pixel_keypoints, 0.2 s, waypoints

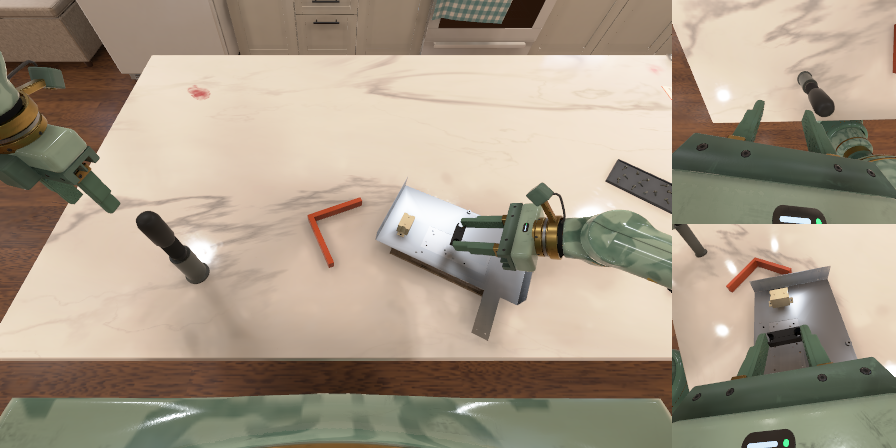R 245 19 590, -71 -1 71, 45 -78 43, 45. L -353 -36 444, 0 53 85, 97 22 -13, 54. Base. Head 0 58. Camera 601, 0 -53 -85

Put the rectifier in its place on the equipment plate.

R693527526618538524626506519 L182364501 B500500500 E500502
